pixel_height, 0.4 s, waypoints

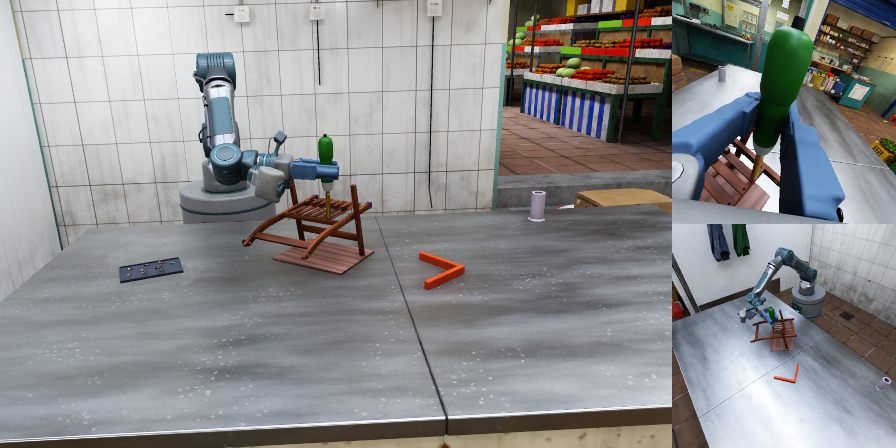R -14 289 1226, 99 10 -4, -4 0 -100, 25. Base. Camera 534, -1 32 95, 100 3 0

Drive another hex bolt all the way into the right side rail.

R333173242500500501475
